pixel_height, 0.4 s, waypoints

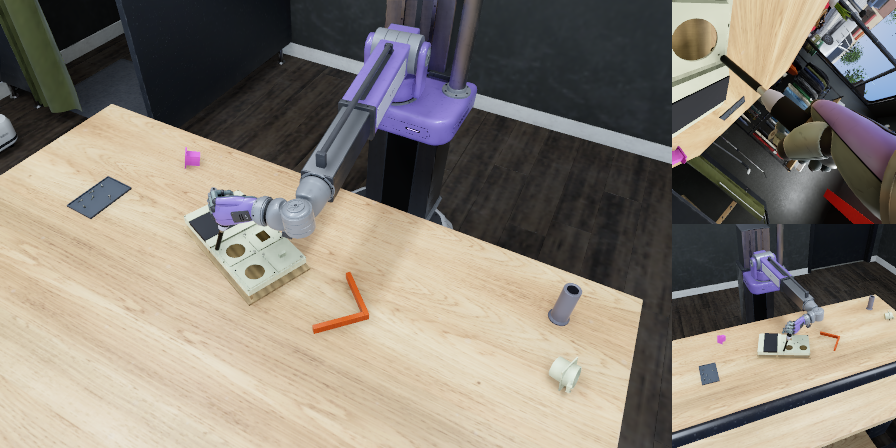R -265 823 914, -51 3 86, -85 14 -51, 0, tips 36 65 102, 19 32 74, 5 29 74, -8 26 70, -18 29 64. Base. Camera 1021, 1 71 71, 100 -1 0

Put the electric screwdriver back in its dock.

R219194199503501507500t498503498i500499484m500500500r500500499l503501498 B500500500
